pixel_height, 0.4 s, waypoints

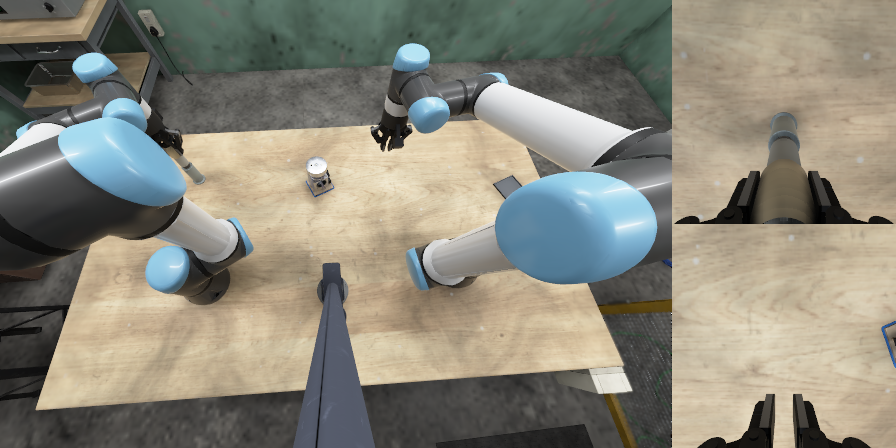R 169 648 552, -1 100 -1, -100 -1 -6, 14. L -547 657 540, -1 100 1, -100 0 -6, 37. Camera 839, 0 92 38, 100 0 0

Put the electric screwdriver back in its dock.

R386144192 L170148182500500500518
